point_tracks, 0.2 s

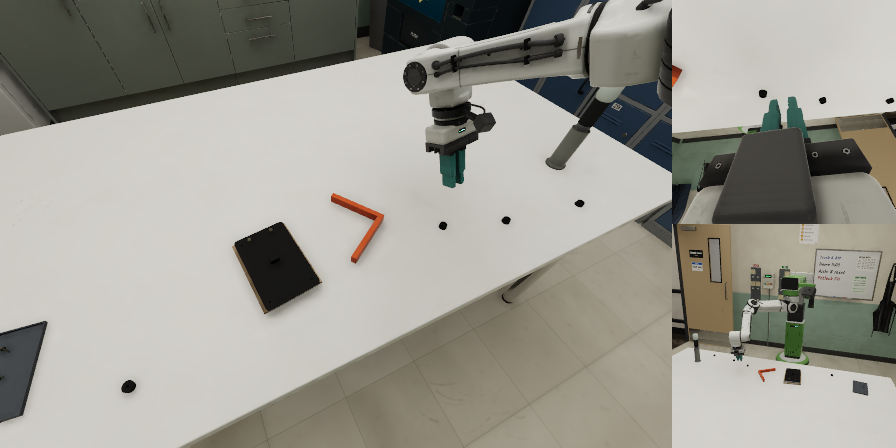R 250 -97 635, 22 84 50, 85 -42 32, 13. Base. Head -25 52. Camera 523, 0 -62 -79
0: (450.4, 121.2, 0.575)
1: (446.4, 180.7, 0.629)
2: (457.6, 175.0, 0.640)
base: (0.000, 0.000, 0.000)
head: (-0.436, 0.907)

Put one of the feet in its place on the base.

0: (448.8, 114.1, 0.558)
1: (445.0, 175.8, 0.613)
2: (456.4, 170.0, 0.624)
head: (-0.435, 0.908)
